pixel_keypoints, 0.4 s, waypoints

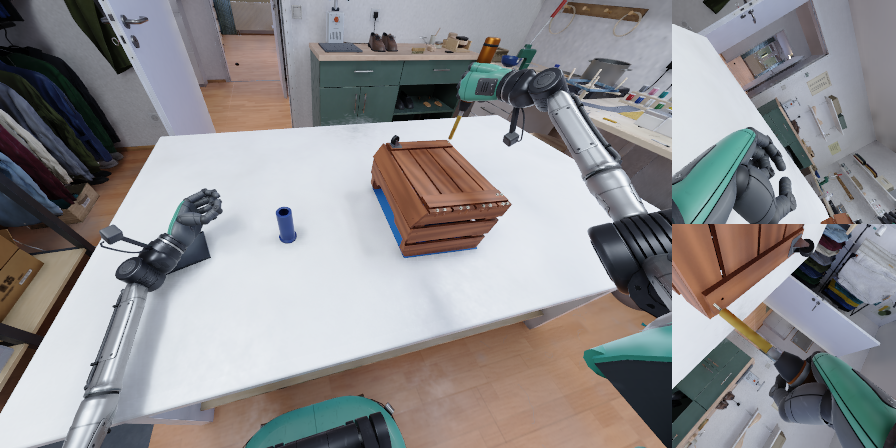R 362 -377 611, 26 -62 74, -96 -12 24, 0, tips 34 64 102, 20 39 66, 5 37 66, -9 34 62, -22 32 59. L -274 -63 540, 87 -45 20, 48 66 -58, 1, tips 17 -35 107, 18 -59 108, 6 -44 74, -10 -40 66, -21 -39 60. Base. Head -14 37. Camera 1243, 4 -67 -74

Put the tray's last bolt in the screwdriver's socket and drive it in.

R639305498635293499627293499t500500500i501507491m500509492r498510492l500507490 L336493499387465494385455502t500500500i500500500m500500500r500500499l500500500 B500500500
